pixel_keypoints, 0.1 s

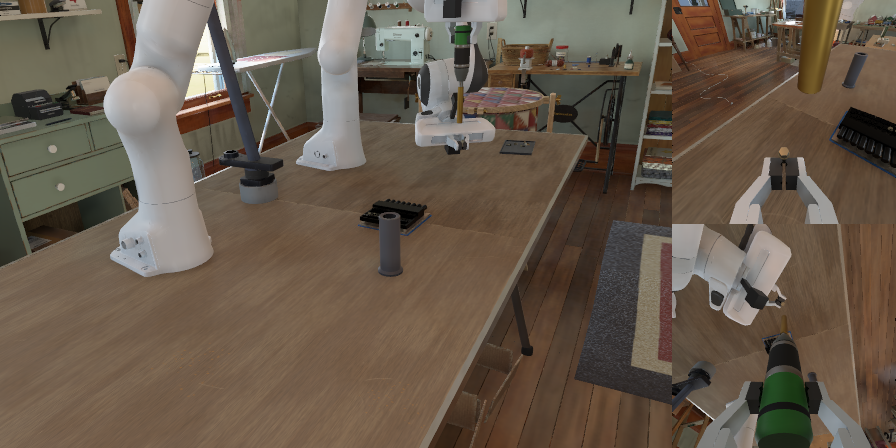R 286 -419 1206, 5 92 39, 64 26 -72, 35. L 310 -195 1328, 10 60 -79, -99 9 -7, 3. Camera 1251, -6 -92 -39

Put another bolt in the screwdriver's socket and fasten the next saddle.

R632152514622234510638236517 L610349499621382499627381499
